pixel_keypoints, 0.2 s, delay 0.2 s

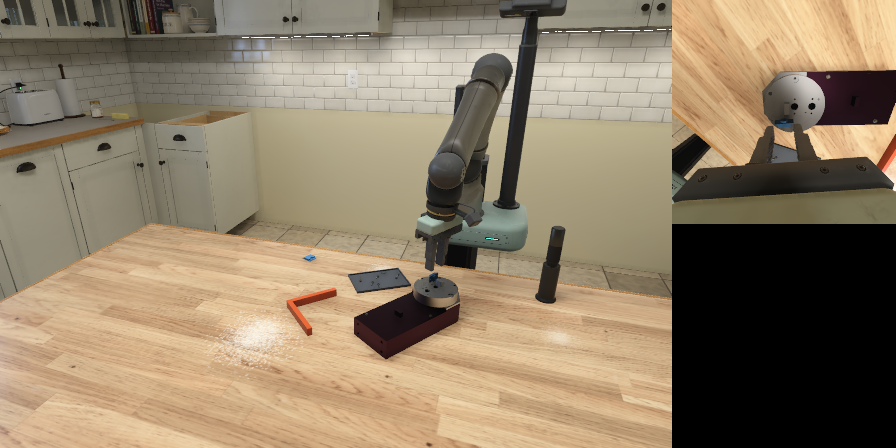R 231 90 1038, -2 91 42, -77 26 -59, 27. Base. Camera 608, -2 -92 -38

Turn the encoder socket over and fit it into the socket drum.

R581478547600546507587556507
